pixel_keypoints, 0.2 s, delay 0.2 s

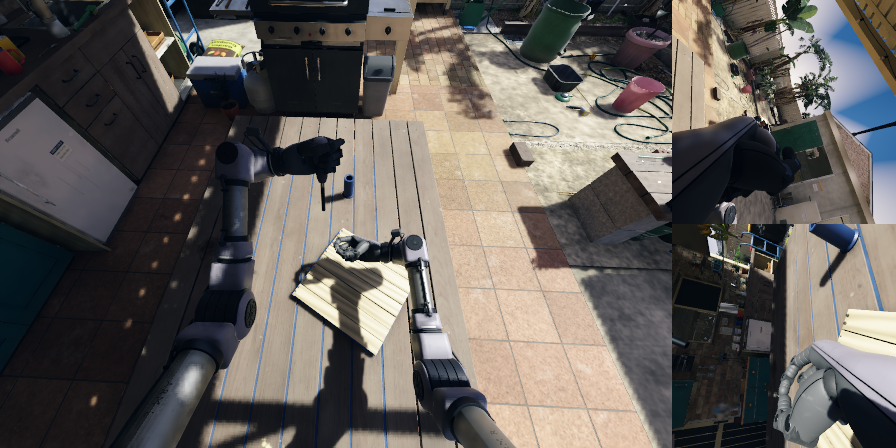R -3 83 712, -90 25 -37, -44 -38 81, 0, tips 16 41 108, 21 53 109, 5 45 63, -12 43 56, -28 40 51. L 13 -142 496, 76 33 -56, -64 55 -54, 0, tips 35 -63 103, 21 -37 69, 5 -36 68, -11 -32 63, -26 -33 57. Base. Head 0 60. Camera 1568, 0 -50 -87

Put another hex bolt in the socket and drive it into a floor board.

R525503500493521496490517495t502504498i500494497m500500501r500500500l500500501 L476409579499435564506430558t499498499i497492488m504493490r503488492l502491491 B500500500
